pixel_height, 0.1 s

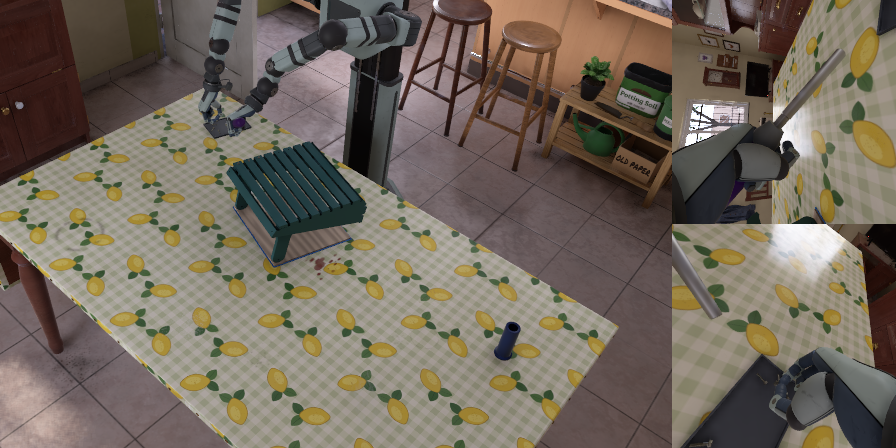R -329 1408 1999, 43 90 4, -79 40 -46, 0, tips 15 35 90, 16 45 91, 6 37 52, -8 36 47. L -238 1331 1789, 0 85 -53, 97 14 21, 0, tips 29 -52 87, 17 -30 59, 5 -29 58, -8 -26 54. Base. Camera 1449, 5 69 73, 100 -7 0

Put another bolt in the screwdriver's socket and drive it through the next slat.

R214117047491503493500t503514491i504486490m500501500r500500500 L231141086516498512500t499498499i502492488m500491490r500491489 B500500500
